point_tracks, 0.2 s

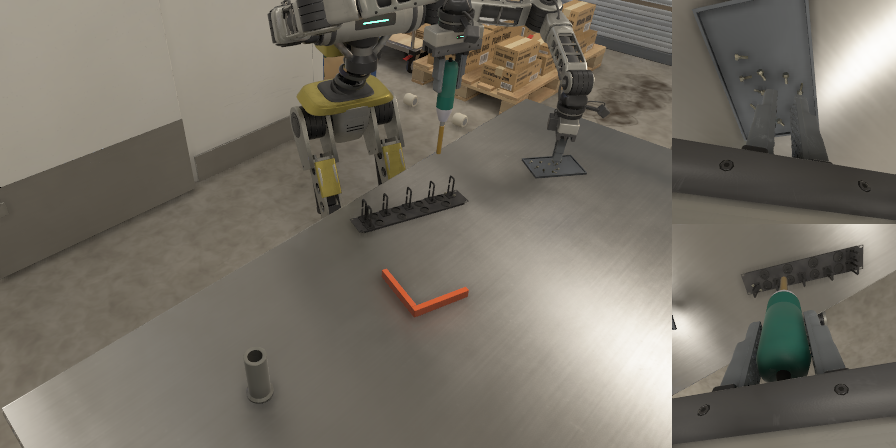R 232 -293 1149, 0 78 62, -91 26 -32, 36. L 602 -188 1495, 0 78 62, -27 60 -75, 14. Base. Camera 1590, 0 -78 -62
0: (453.6, 24.9, 1.074)
1: (457.5, 80.5, 1.158)
2: (434.7, 85.2, 1.140)
10: (567.9, 113.9, 1.420)
11: (556.6, 157.1, 1.482)
12: (556.1, 150.8, 1.508)
base: (0.000, 0.000, 0.000)

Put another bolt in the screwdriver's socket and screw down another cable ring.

0: (453.6, 24.3, 1.074)
1: (455.5, 80.3, 1.155)
2: (436.8, 84.2, 1.141)
10: (567.9, 113.8, 1.420)
11: (556.6, 156.7, 1.483)
12: (556.1, 151.0, 1.507)
